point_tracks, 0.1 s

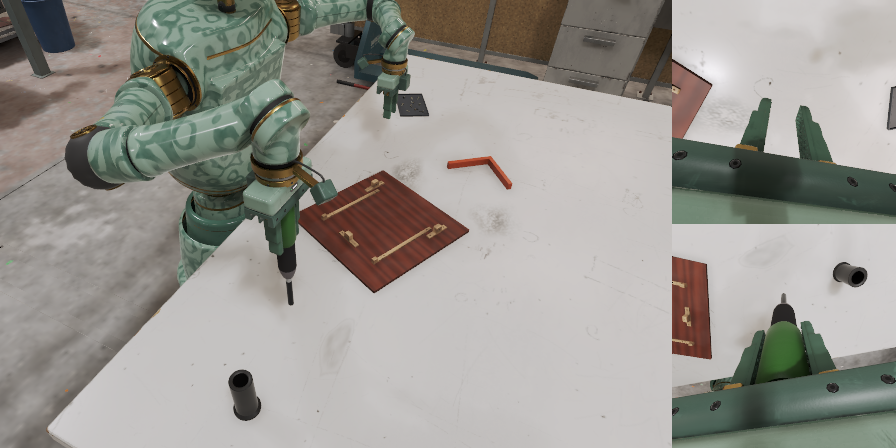R -80 20 731, -1 73 68, -45 60 -66, 37. L 152 -319 1337, -1 73 68, 45 -60 66, 29. Base. Camera 792, 0 -74 -68
0: (277.3, 173.4, 0.650)
1: (292.4, 224.8, 0.750)
2: (273.3, 247.6, 0.713)
10: (392.5, 69.6, 1.256)
11: (392.0, 106.3, 1.353)
12: (385.5, 114.0, 1.322)
base: (0.000, 0.000, 0.000)

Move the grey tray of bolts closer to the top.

0: (277.8, 171.6, 0.650)
1: (286.9, 230.3, 0.738)
2: (279.9, 238.6, 0.724)
10: (392.6, 69.5, 1.257)
11: (392.0, 106.3, 1.354)
12: (385.6, 113.9, 1.322)
base: (0.001, 0.043, 0.000)
